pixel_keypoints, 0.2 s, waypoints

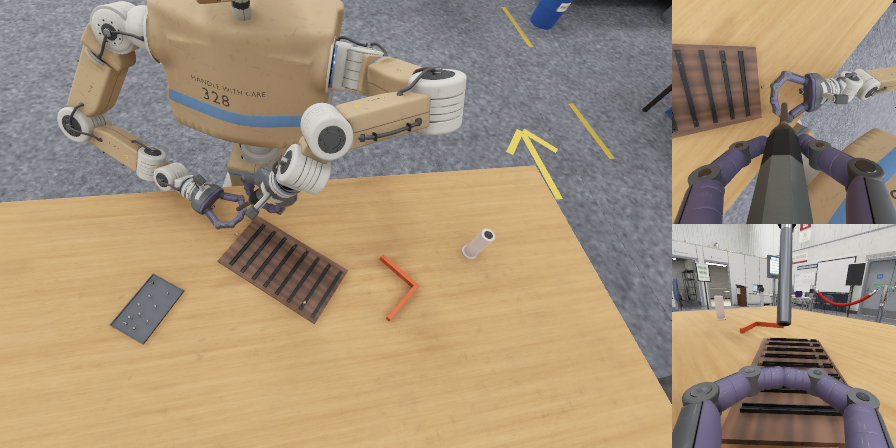R -247 -11 890, 85 50 -13, -50 73 -47, 0, tips 0 -6 129, 0 4 130. L -173 -58 744, -52 12 84, -67 -67 -32, 23, tips 0 19 145, 0 -20 146. Base. Camera 1637, 12 -49 -86

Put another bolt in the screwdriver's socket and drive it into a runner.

R370459500408488500404497500t500503498i500495497 L441442499417452502426465496t500478491i500535482 B500500500
